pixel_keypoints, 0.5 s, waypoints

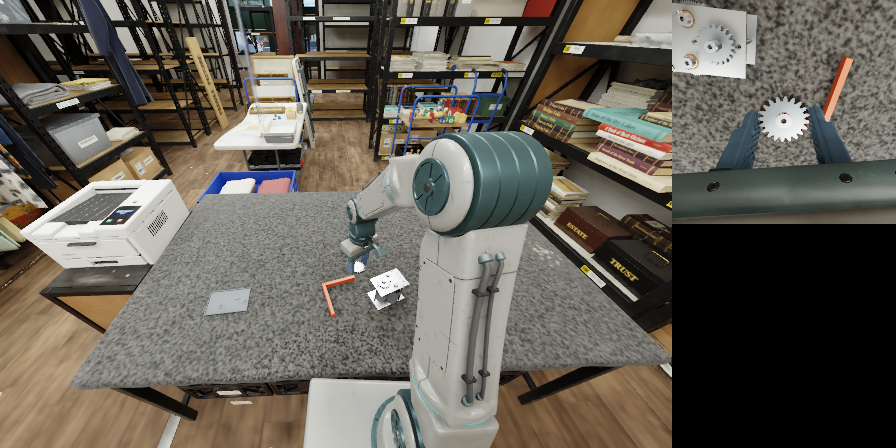R 70 133 721, 0 76 65, -81 38 -44, 43. Base. Camera 764, 0 -75 -66

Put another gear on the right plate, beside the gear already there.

R557535527554564527548581521
